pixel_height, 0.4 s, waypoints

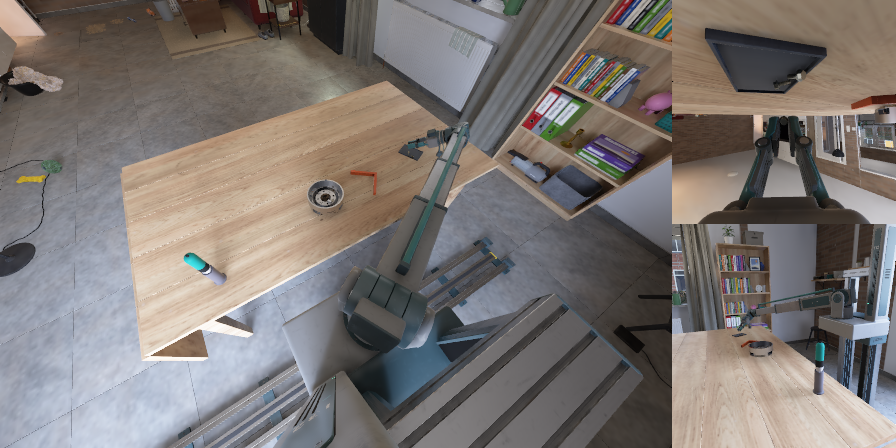R 389 780 955, -80 53 28, -32 1 -95, 10. Base. Camera 844, 0 85 52, 100 0 0

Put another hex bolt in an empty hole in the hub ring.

R389147122487500460490
